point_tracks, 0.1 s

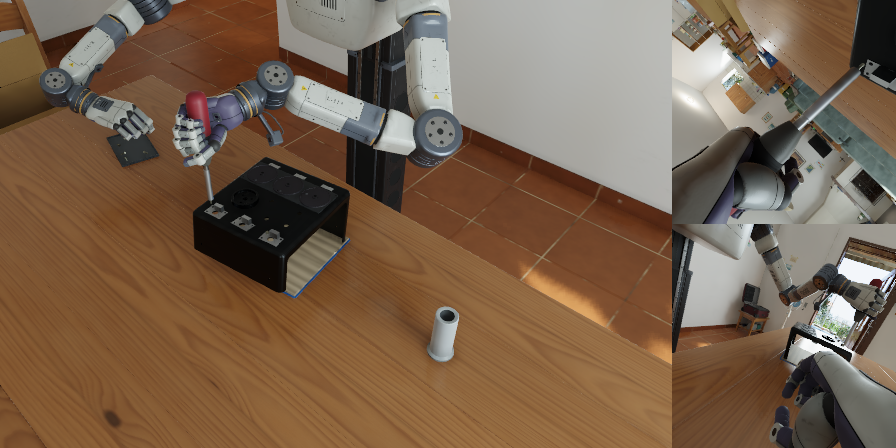R -457 -213 1390, 52 60 61, 77 -2 -64, 2, tips 18 34 106, 19 60 108, 6 43 74, -10 40 66, -21 39 60. L -256 -115 980, -22 68 -70, 95 -1 -30, 0, tips 35 -58 106, 19 -34 73, 5 -35 74, -9 -30 72, -21 -28 70. Base. Camera 1611, 0 -75 -66
0: (108.7, 98.6, 1.317)
1: (143.8, 135.4, 1.398)
2: (149.0, 134.3, 1.383)
3: (0.018, 0.034, 0.106)
4: (0.019, 0.060, 0.108)
5: (0.006, 0.043, 0.074)
6: (-0.010, 0.040, 0.066)
7: (-0.021, 0.039, 0.060)
10: (210.9, 116.9, 1.064)
11: (190.1, 155.5, 0.977)
12: (179.8, 156.0, 0.983)
13: (0.035, -0.058, 0.106)
14: (0.019, -0.034, 0.073)
15: (0.005, -0.035, 0.074)
16: (-0.009, -0.030, 0.072)
17: (-0.021, -0.028, 0.070)
base: (0.000, 0.000, 0.000)

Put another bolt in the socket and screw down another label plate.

0: (112.6, 96.1, 1.331)
1: (141.0, 134.8, 1.417)
2: (147.9, 133.3, 1.407)
6: (-0.010, 0.041, 0.066)
10: (210.8, 116.0, 1.063)
11: (190.1, 155.0, 0.977)
12: (179.9, 155.5, 0.983)
13: (0.033, -0.070, 0.099)
14: (0.020, -0.043, 0.056)
15: (0.005, -0.043, 0.051)
16: (-0.011, -0.041, 0.047)
17: (-0.022, -0.041, 0.044)
